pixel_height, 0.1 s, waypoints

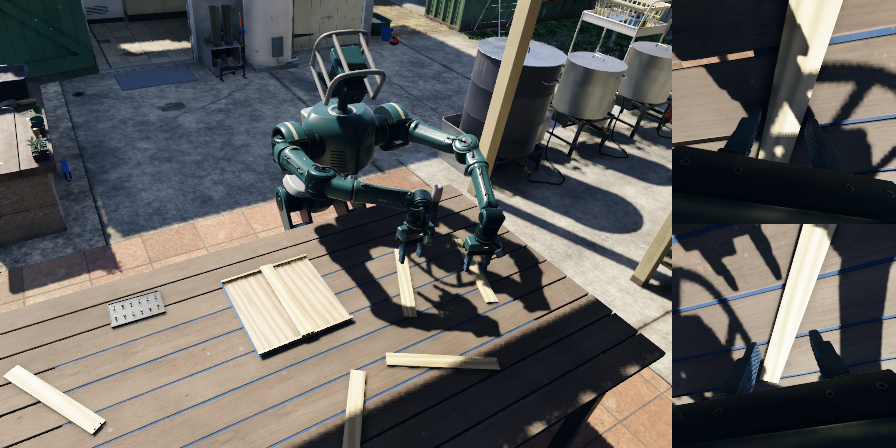R 297 1011 1160, 0 100 -1, -87 0 -49, 58. L 537 1092 1211, 0 100 -1, -99 0 -13, 52. Base. Camera 1104, 4 61 79, 100 -6 0

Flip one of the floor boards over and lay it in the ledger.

R410255093500502500500 L475266014500500500489 B500500500
